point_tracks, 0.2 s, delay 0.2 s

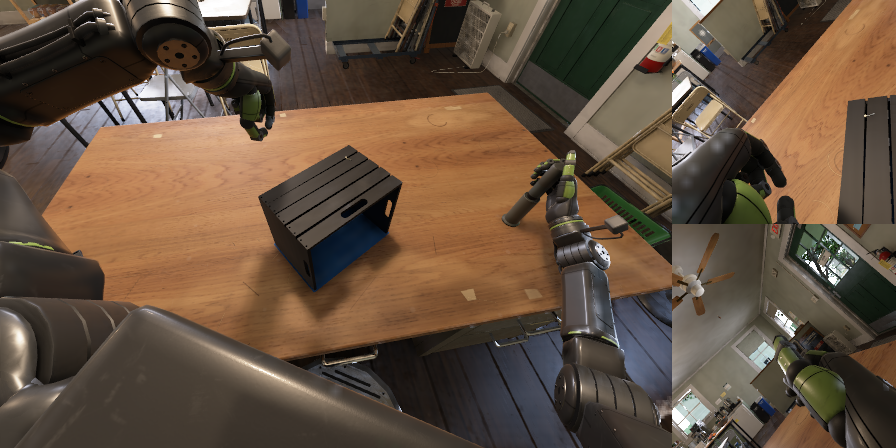R 466 -129 607, -66 -65 37, 74 -64 19, 0, tips 63 96 79, 23 71 99, 5 73 104, -12 67 99, -32 66 89. L -130 -168 466, 2 59 81, -18 80 -57, 2, tips 18 -35 106, 18 -60 108, 6 -44 74, -10 -40 66, -21 -39 59. Base. Camera 594, 0 -59 -81
0: (578.2, 200.2, 0.563)
1: (525.2, 172.0, 0.605)
2: (530.1, 167.1, 0.609)
3: (0.063, 0.096, 0.079)
4: (0.023, 0.071, 0.099)
5: (0.005, 0.073, 0.104)
6: (-0.012, 0.067, 0.099)
7: (-0.032, 0.066, 0.089)
10: (245.2, 61.0, 0.368)
11: (263.0, 136.3, 0.459)
12: (267.0, 129.2, 0.472)
13: (0.018, -0.035, 0.106)
14: (0.018, -0.060, 0.108)
15: (0.006, -0.044, 0.074)
16: (-0.010, -0.040, 0.066)
17: (-0.021, -0.039, 0.059)
base: (0.000, 0.000, 0.000)

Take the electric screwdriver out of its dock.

0: (579.2, 198.6, 0.561)
1: (525.4, 171.0, 0.607)
2: (530.1, 166.4, 0.611)
3: (0.060, 0.097, 0.079)
4: (0.023, 0.070, 0.098)
5: (0.005, 0.072, 0.103)
6: (-0.013, 0.066, 0.098)
7: (-0.031, 0.064, 0.087)
10: (245.2, 61.3, 0.368)
11: (263.0, 136.5, 0.459)
12: (266.9, 129.5, 0.472)
13: (0.018, -0.035, 0.107)
14: (0.018, -0.059, 0.108)
